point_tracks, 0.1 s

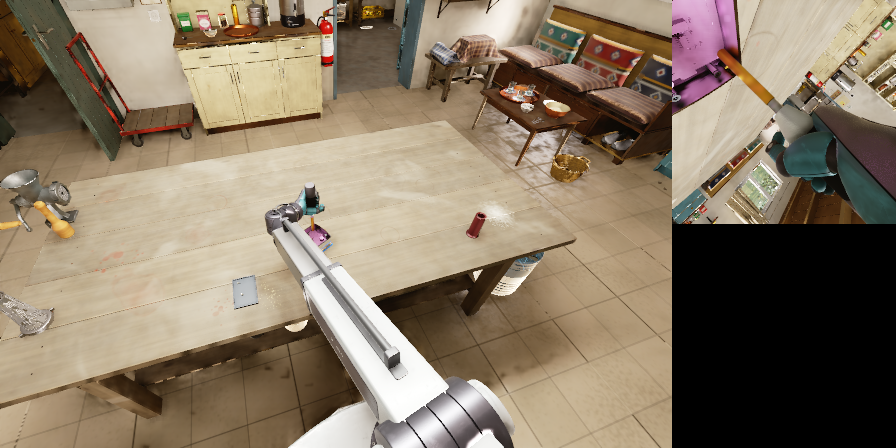R -33 -79 1096, 94 -16 29, -33 -50 80, 0, tips 37 65 103, 19 31 76, 6 29 74, -8 25 72, -21 28 72. Base. Camera 904, 0 -68 -73
0: (293.5, 205.8, 1.062)
1: (326.7, 202.4, 1.088)
2: (325.0, 200.0, 1.104)
3: (0.037, 0.065, 0.103)
4: (0.019, 0.031, 0.076)
5: (0.006, 0.029, 0.074)
6: (-0.008, 0.025, 0.072)
7: (-0.021, 0.028, 0.072)
base: (0.000, 0.000, 0.000)

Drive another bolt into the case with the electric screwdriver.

0: (293.3, 205.1, 1.059)
1: (326.6, 201.8, 1.086)
2: (324.9, 199.3, 1.102)
3: (0.034, 0.075, 0.096)
4: (0.020, 0.030, 0.052)
5: (0.006, 0.031, 0.063)
6: (-0.008, 0.027, 0.053)
7: (-0.018, 0.028, 0.046)
